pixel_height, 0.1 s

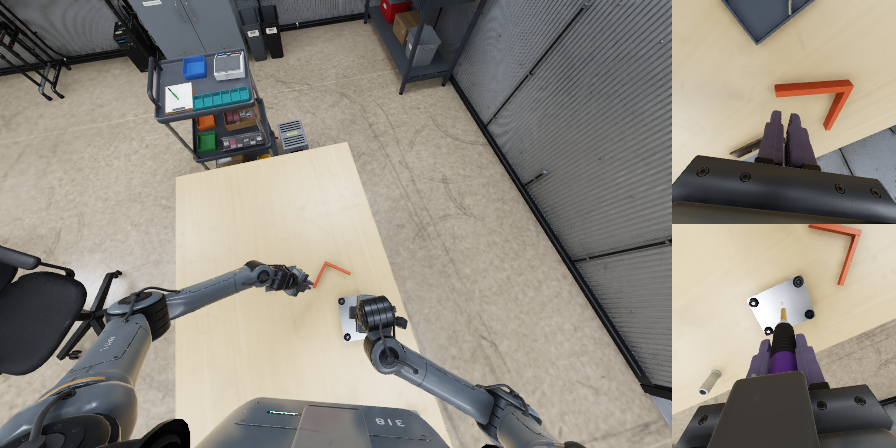R 76 754 -8, -7 100 -2, 7 2 100, 29. L -114 962 102, 42 91 0, 52 -23 82, 9. Base. Camera 1055, 0 93 36, 100 0 0

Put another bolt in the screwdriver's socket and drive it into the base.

R361310303499500505471 L302281092484460507500 B500500500
